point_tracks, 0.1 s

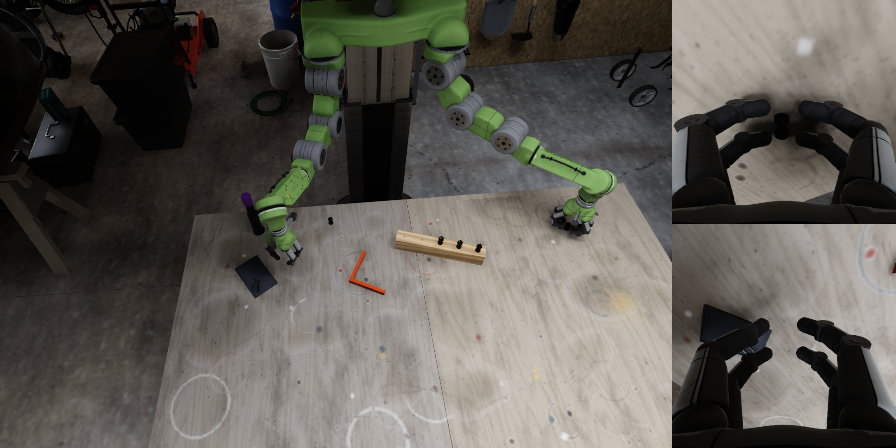R -166 104 1357, 6 58 81, 89 34 -31, 28, tips 18 -22 147, 18 22 147, -18 22 147, -18 -22 147. L 841 14 1486, 6 58 81, -82 -44 37, 25, tips 18 21 130, 18 -21 130, -18 -20 130, -18 21 130. Base. Camera 1286, -7 -58 -81
0: (278.9, 234.2, 1.260)
1: (278.9, 251.7, 1.365)
2: (291.3, 257.0, 1.350)
3: (0.018, -0.022, 0.147)
4: (0.018, 0.022, 0.147)
5: (-0.018, 0.022, 0.147)
6: (-0.018, -0.022, 0.147)
10: (579.8, 206.6, 1.388)
11: (559.2, 224.0, 1.494)
12: (572.0, 229.5, 1.477)
13: (0.018, 0.021, 0.130)
14: (0.018, -0.021, 0.130)
15: (-0.018, -0.020, 0.130)
16: (-0.018, 0.021, 0.130)
base: (0.000, 0.000, 0.000)

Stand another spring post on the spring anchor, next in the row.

0: (279.0, 234.2, 1.260)
1: (279.0, 251.7, 1.364)
2: (291.3, 257.0, 1.350)
3: (0.018, -0.022, 0.146)
10: (578.4, 210.1, 1.400)
11: (560.0, 227.9, 1.504)
12: (569.1, 231.8, 1.492)
13: (0.018, 0.015, 0.128)
14: (0.018, -0.013, 0.127)
15: (-0.018, -0.012, 0.127)
16: (-0.018, 0.012, 0.127)
